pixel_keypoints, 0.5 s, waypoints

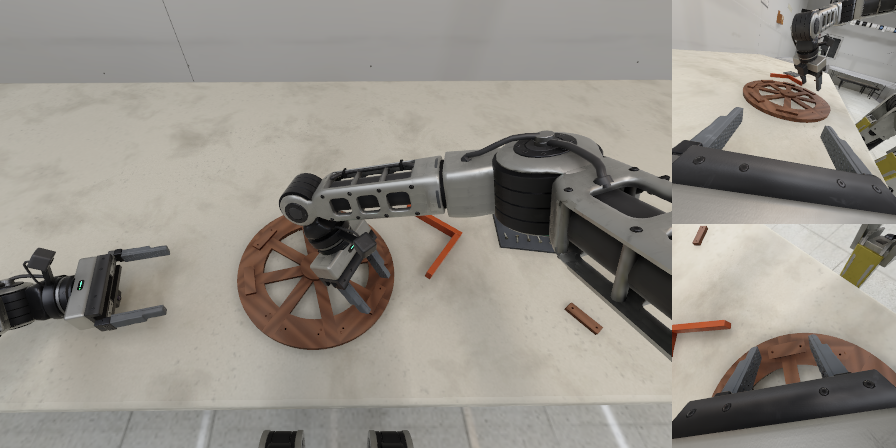R 65 115 536, 53 72 44, -52 69 -51, 67. L -308 96 528, 96 -15 25, 27 77 -58, 109. Base. Head 0 53. Camera 545, 0 -60 -80

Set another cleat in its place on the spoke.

R500522493547565494525624493 L244602501 B500500500 E500500
